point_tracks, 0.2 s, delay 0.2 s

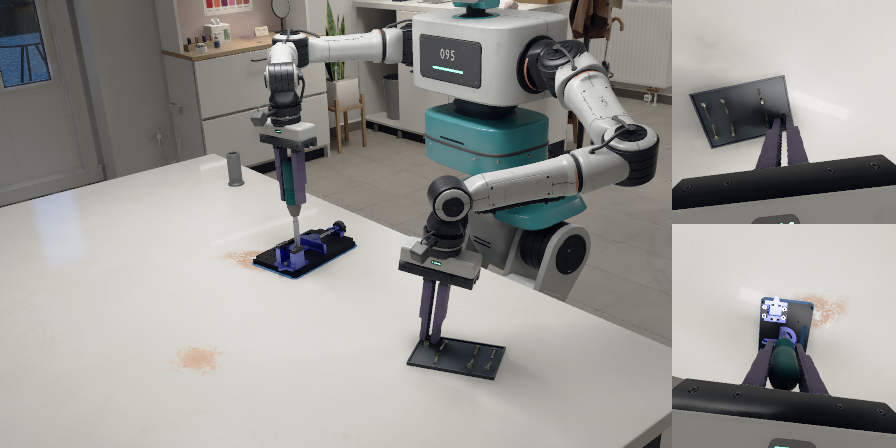R -93 -60 1600, 7 92 38, -73 -22 65, 35. L 166 191 1292, -6 90 44, -90 -24 37, 9. Base. Camera 703, -6 -92 -38
0: (287.2, 142.3, 1.554)
1: (301.1, 198.0, 1.582)
2: (283.6, 193.0, 1.618)
10: (437.6, 272.5, 1.240)
11: (421.7, 329.5, 1.297)
12: (437.1, 334.3, 1.287)
base: (0.000, 0.000, 0.000)

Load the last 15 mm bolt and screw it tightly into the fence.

0: (287.3, 142.2, 1.554)
1: (299.3, 197.5, 1.586)
2: (284.9, 193.4, 1.615)
10: (435.2, 273.1, 1.242)
11: (422.6, 331.3, 1.298)
12: (438.5, 335.5, 1.286)
